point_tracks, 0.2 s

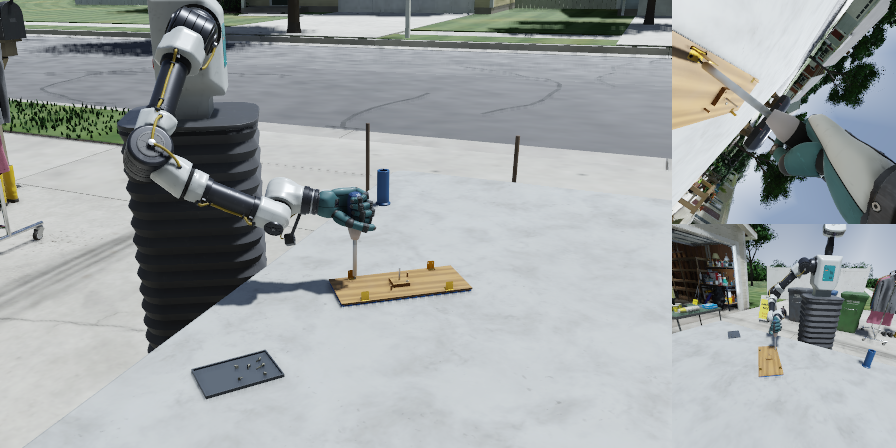R 87 -4 1487, 76 32 -57, 64 -17 75, 0, tips 36 63 103, 20 36 69, 6 35 69, -9 32 64, -22 31 61. Base. Camera 692, -1 -94 -35
0: (333.3, 205.0, 1.556)
1: (371.2, 222.1, 1.480)
2: (376.5, 220.6, 1.495)
3: (0.036, 0.063, 0.103)
4: (0.020, 0.036, 0.069)
5: (0.006, 0.035, 0.069)
6: (-0.009, 0.032, 0.064)
7: (-0.022, 0.031, 0.061)
base: (0.000, 0.000, 0.000)

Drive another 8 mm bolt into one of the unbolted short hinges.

0: (334.0, 205.1, 1.555)
1: (371.8, 222.5, 1.479)
2: (377.1, 220.9, 1.494)
3: (0.035, 0.065, 0.102)
4: (0.021, 0.045, 0.055)
5: (0.005, 0.045, 0.061)
6: (-0.011, 0.044, 0.055)
7: (-0.020, 0.040, 0.047)
